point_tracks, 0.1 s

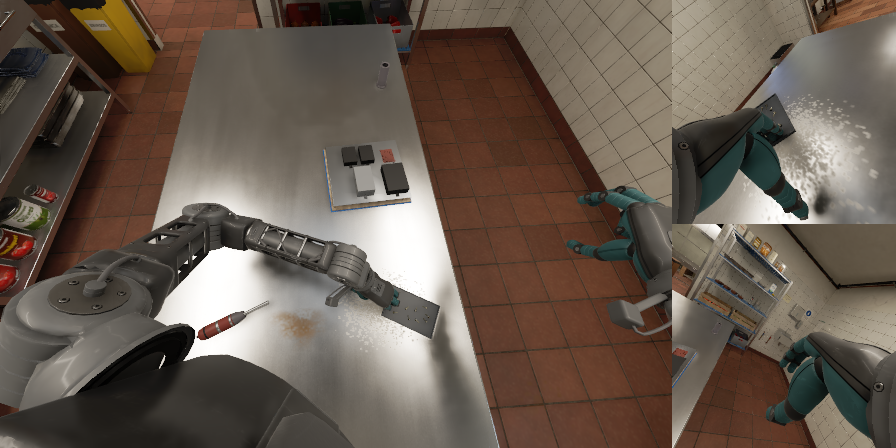R 429 -1 387, 12 -12 98, 21 -97 -15, 62, tips 15 8 125, 24 85 125, 6 85 126, -10 40 66. L 101 212 650, -6 35 93, -91 -41 9, 96, tips 15 12 123, 21 -108 124, 4 -106 125, -13 -107 122. Base. Head 34 68. Camera 1463, 0 -38 -93
0: (679.9, 234.2, 0.269)
1: (574.4, 244.9, 0.393)
2: (592.1, 199.0, 0.381)
3: (0.015, 0.008, 0.125)
4: (0.024, 0.085, 0.125)
5: (0.006, 0.085, 0.126)
6: (-0.010, 0.040, 0.066)
10: (380.1, 293.8, 0.538)
11: (351.5, 287.4, 0.656)
12: (388.5, 304.9, 0.645)
13: (0.015, 0.012, 0.123)
14: (0.021, -0.108, 0.124)
15: (0.004, -0.106, 0.125)
16: (-0.013, -0.107, 0.122)
base: (0.000, 0.000, 0.000)
head: (0.594, 1.186)

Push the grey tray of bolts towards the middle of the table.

0: (680.3, 234.4, 0.269)
1: (574.6, 245.1, 0.393)
2: (592.4, 199.0, 0.381)
5: (0.006, 0.086, 0.126)
10: (379.8, 294.0, 0.542)
11: (351.3, 287.6, 0.660)
12: (387.9, 305.0, 0.649)
14: (0.021, -0.106, 0.124)
15: (0.005, -0.106, 0.125)
16: (-0.013, -0.107, 0.121)
